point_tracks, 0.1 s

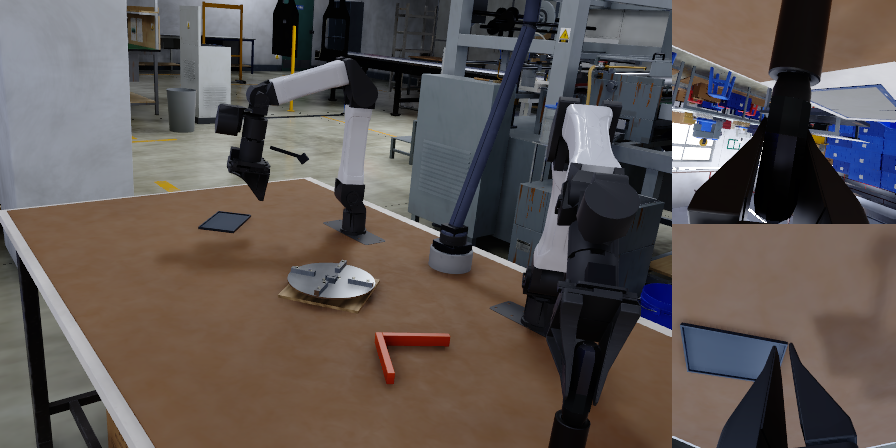R -189 -72 1554, -20 93 30, 25 34 -90, 10. L 274 187 688, -25 79 -55, 96 14 -23, 29. Camera 531, 6 -95 -31
0: (268.2, 148.7, 1.518)
1: (259.4, 192.9, 1.567)
2: (261.1, 196.5, 1.540)
10: (582.7, 297.9, 0.754)
11: (602.8, 394.8, 0.682)
12: (557.1, 385.9, 0.693)

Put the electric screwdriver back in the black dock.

0: (268.1, 148.7, 1.518)
1: (259.3, 192.9, 1.567)
2: (261.1, 196.5, 1.540)
10: (582.5, 298.5, 0.755)
11: (597.5, 394.5, 0.684)
12: (561.7, 387.5, 0.693)
